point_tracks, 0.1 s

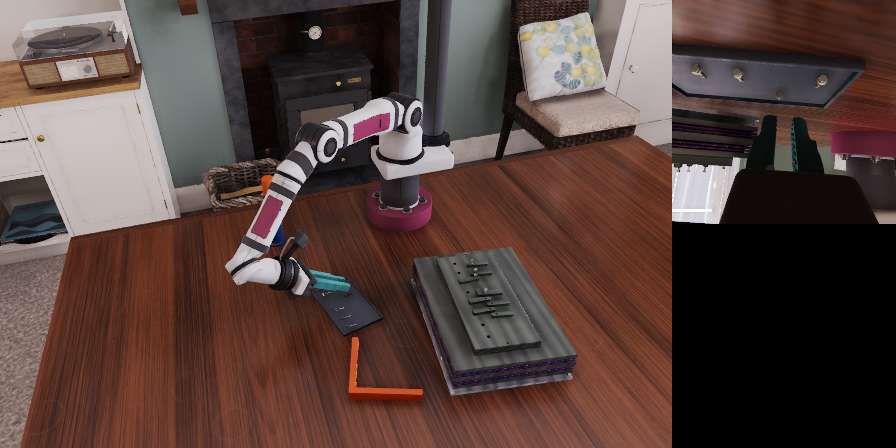R 12 131 1186, 76 20 61, -46 -50 73, 12. Camera 1604, -5 -81 -59
0: (295.9, 275.2, 1.112)
1: (343.9, 287.2, 1.174)
2: (337.0, 278.6, 1.198)

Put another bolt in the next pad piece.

0: (293.3, 275.5, 1.112)
1: (341.4, 287.5, 1.174)
2: (334.6, 278.9, 1.197)
